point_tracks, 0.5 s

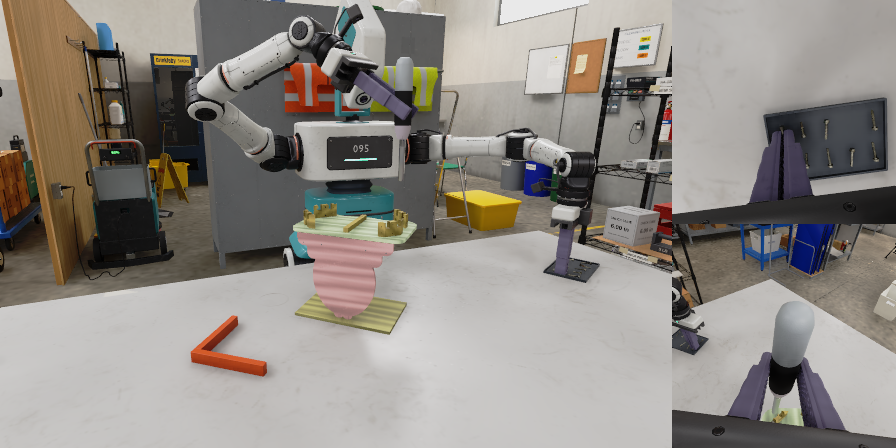R 132 -211 790, 73 65 -22, -48 25 -84, 32. L 562 111 1056, 0 96 27, 67 -21 72, 2. Base. Camera 409, 0 -96 -27
0: (357.8, 73.2, 0.817)
1: (410.1, 109.3, 0.812)
2: (400.7, 110.0, 0.768)
10: (567.4, 221.3, 1.023)
11: (561.6, 266.4, 1.064)
12: (559.1, 268.9, 1.048)
base: (0.000, 0.000, 0.000)

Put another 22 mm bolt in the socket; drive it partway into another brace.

0: (357.8, 72.6, 0.817)
1: (407.4, 108.9, 0.798)
2: (403.7, 109.1, 0.782)
10: (567.4, 212.6, 1.016)
11: (559.6, 258.6, 1.056)
12: (557.4, 260.6, 1.042)
